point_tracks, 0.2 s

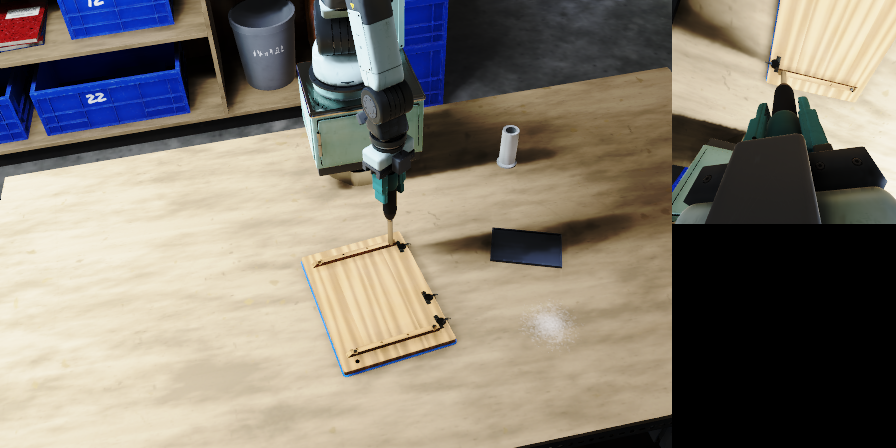R 108 -68 1457, 7 70 71, -75 51 -43, 35. Camera 1173, -6 -70 -71
0: (387.3, 143.3, 1.372)
1: (398.2, 182.9, 1.469)
2: (378.6, 196.3, 1.446)

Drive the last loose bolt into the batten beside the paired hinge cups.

0: (387.3, 144.2, 1.374)
1: (396.0, 184.9, 1.469)
2: (379.9, 195.8, 1.450)
